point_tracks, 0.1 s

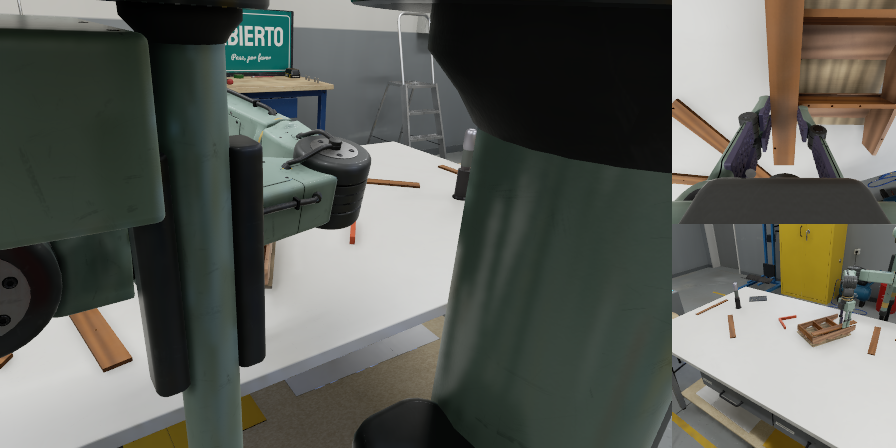R -289 6 864, -6 91 41, 99 2 10, 32. Base. Camera 460, 5 -91 -40
0: (173.4, 163.6, 0.814)
1: (164.4, 225.8, 0.861)
2: (193.3, 226.3, 0.866)
base: (0.000, 0.000, 0.000)

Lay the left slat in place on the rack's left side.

0: (175.8, 167.9, 0.819)
1: (170.7, 229.6, 0.866)
2: (192.4, 229.9, 0.870)
